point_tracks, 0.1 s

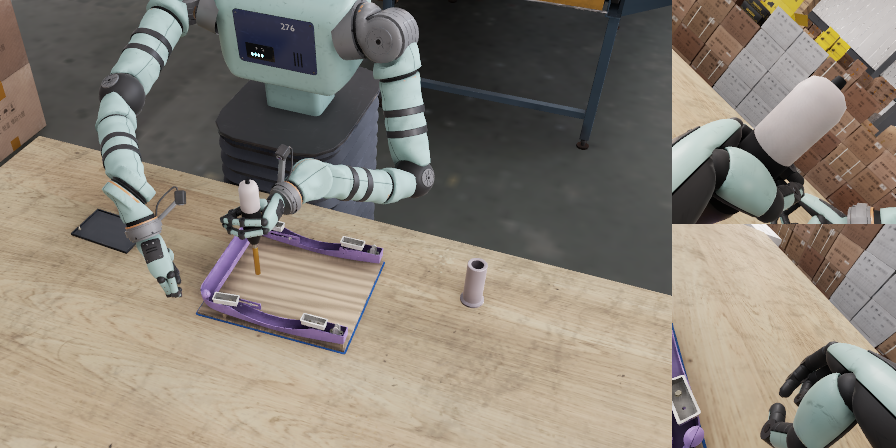R -289 119 1438, 25 66 71, 22 67 -71, 3, tips 15 28 90, 15 51 92, 5 36 62. L -196 -3 1393, -97 16 -18, -24 -68 70, 0, tips 13 -31 102, 17 -37 103, 4 -35 101. Base. Camera 1132, 1 -77 -64
0: (150.7, 246.0, 1.353)
1: (177.6, 283.0, 1.446)
2: (178.5, 292.1, 1.430)
3: (0.015, 0.028, 0.090)
4: (0.015, 0.051, 0.092)
5: (0.005, 0.036, 0.062)
10: (291.3, 211.1, 1.414)
11: (224.5, 217.8, 1.400)
12: (226.1, 225.4, 1.386)
13: (0.013, -0.031, 0.102)
14: (0.017, -0.037, 0.103)
15: (0.004, -0.035, 0.101)
base: (0.000, 0.000, 0.000)

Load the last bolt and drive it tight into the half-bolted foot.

0: (150.8, 245.8, 1.353)
1: (177.7, 282.9, 1.446)
2: (178.6, 291.9, 1.430)
3: (0.014, 0.029, 0.091)
4: (0.015, 0.050, 0.092)
10: (304.9, 197.1, 1.415)
11: (238.8, 206.5, 1.395)
12: (241.2, 213.8, 1.382)
13: (0.017, -0.048, 0.096)
14: (0.014, -0.016, 0.089)
